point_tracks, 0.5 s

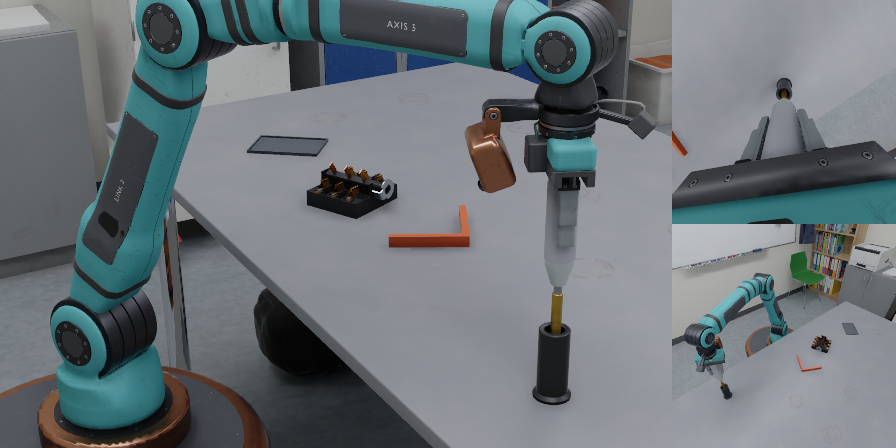R 266 5 1315, 3 92 40, 0 40 -92, 37. Base. Camera 764, -3 -92 -40
0: (565.5, 130.8, 1.266)
1: (556.2, 217.8, 1.341)
2: (565.3, 237.5, 1.288)
base: (0.000, 0.000, 0.000)

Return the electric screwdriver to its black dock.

0: (562.5, 181.9, 1.292)
1: (556.3, 271.2, 1.349)
2: (559.4, 278.6, 1.331)
